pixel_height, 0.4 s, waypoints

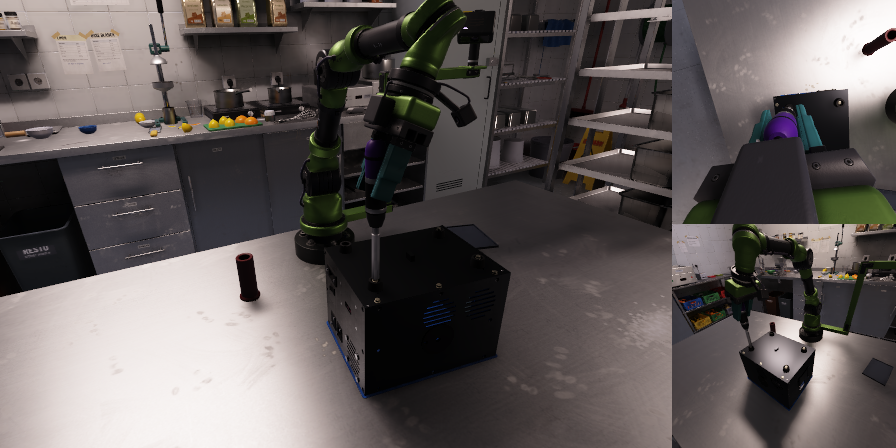R 49 177 501, -36 92 -18, -39 3 92, 34. Camera 524, -1 42 91, 100 3 0

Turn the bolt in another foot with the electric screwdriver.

R374184350500500500466
